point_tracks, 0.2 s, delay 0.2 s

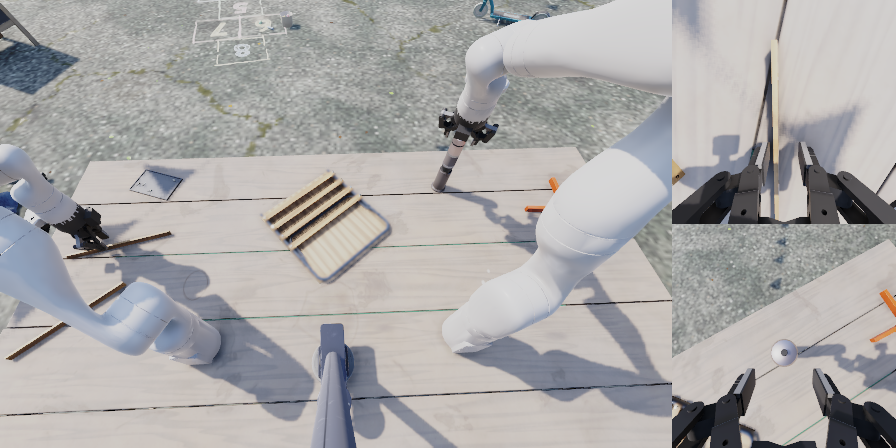R 334 -235 799, 20 16 97, 88 40 -25, 63. L -687 45 874, 0 52 85, -30 -81 50, 32. Camera 811, 0 -52 -85
0: (471.4, 111.4, 0.683)
1: (445.4, 129.7, 0.809)
2: (475.9, 139.9, 0.789)
10: (67.6, 216.2, 0.771)
11: (99.9, 231.1, 0.887)
12: (98.1, 246.2, 0.860)

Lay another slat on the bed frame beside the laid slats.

0: (471.5, 111.3, 0.683)
1: (445.5, 129.7, 0.809)
2: (476.0, 139.9, 0.789)
10: (70.2, 214.8, 0.782)
11: (101.8, 229.8, 0.897)
12: (100.0, 244.7, 0.870)
